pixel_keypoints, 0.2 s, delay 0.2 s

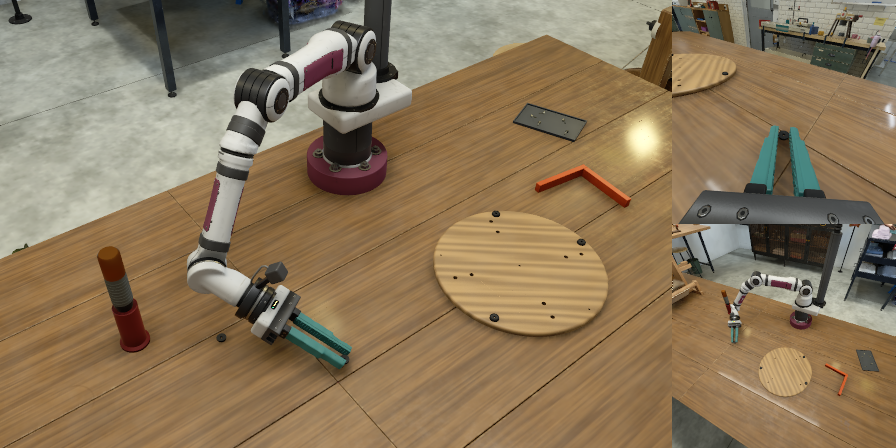R 6 203 1035, 84 54 4, -37 62 -69, 15. Camera 867, 1 -75 -67

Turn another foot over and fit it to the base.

R474608465535659495532682497
